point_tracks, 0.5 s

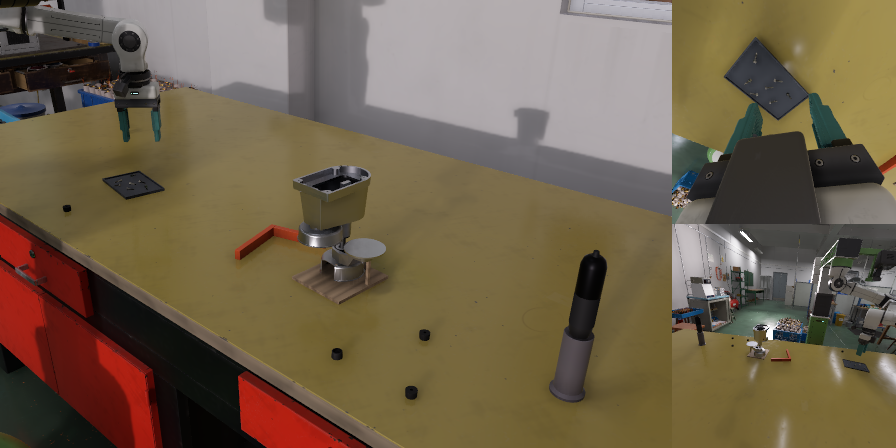R -459 -210 1514, -2 90 44, 99 -3 10, 61. Base. Camera 1346, 2 -90 -43
0: (135.0, 84.0, 1.462)
1: (123.5, 134.6, 1.510)
2: (158.5, 134.1, 1.518)
base: (0.000, 0.000, 0.000)

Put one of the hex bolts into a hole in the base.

0: (129.6, 105.0, 1.460)
1: (140.2, 143.4, 1.554)
2: (151.7, 144.3, 1.548)
